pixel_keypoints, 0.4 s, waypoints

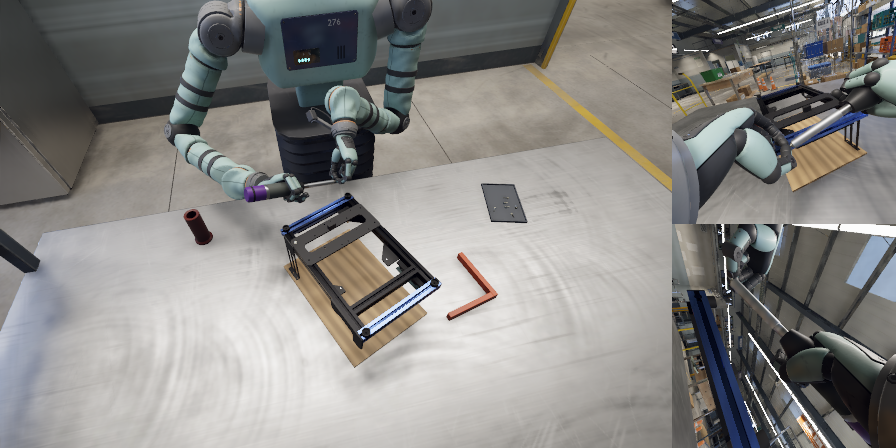R -77 -41 756, 61 73 -31, 48 -65 -59, 0, tips 31 55 86, 16 28 62, 4 27 62. L 0 -101 843, -34 87 36, -55 -50 67, 0, tips 15 -35 89, 16 -46 91, 6 -37 56. Base. Camera 744, -4 -64 -77

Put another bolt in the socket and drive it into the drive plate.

R435419509463472493467462495t498507495i502509481m501512484 L517367500497435500501440500t501498500i500502499m500500499 B500500500
